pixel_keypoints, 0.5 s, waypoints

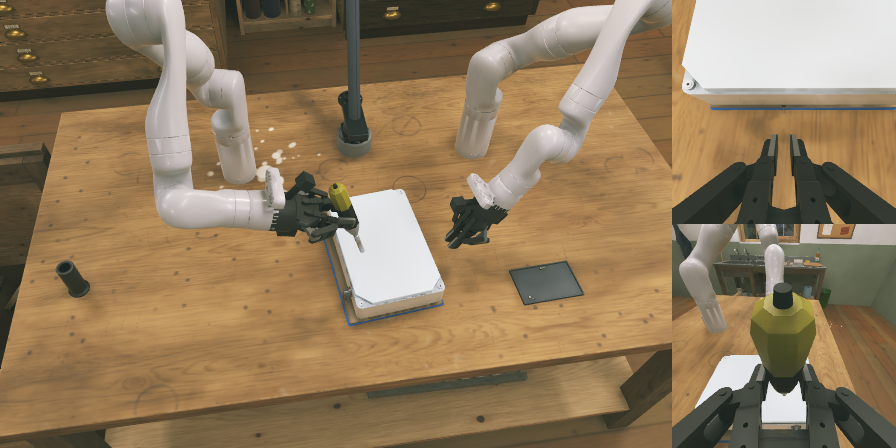R 9 -18 1089, 92 4 39, 23 76 -61, 32. L 282 32 1313, -51 63 59, -24 -76 60, 14. Camera 1131, 0 -61 -79

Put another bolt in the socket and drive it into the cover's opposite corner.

R445480499503479490505490509 L618491505600532518604545522
